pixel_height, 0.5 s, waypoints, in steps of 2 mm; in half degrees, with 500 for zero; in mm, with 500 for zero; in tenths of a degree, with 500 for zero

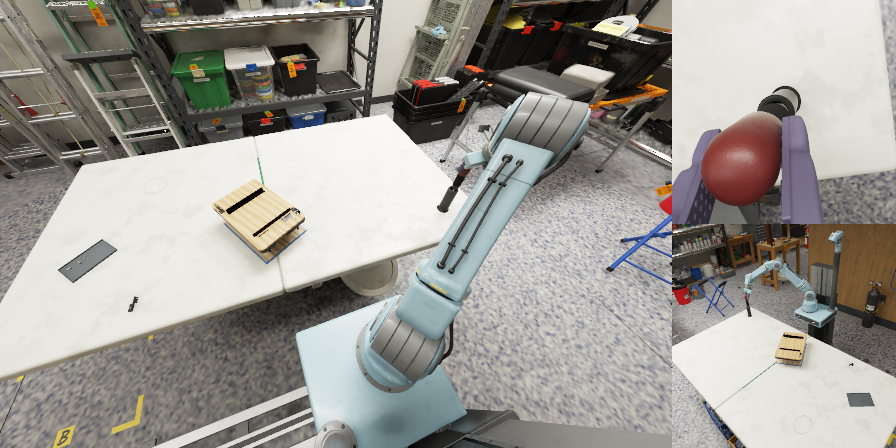R 473 492 650, -15 88 46, 95 -1 32, 34. Base. Camera 708, 0 78 62, 100 0 0

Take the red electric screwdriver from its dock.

R479147145498500500491
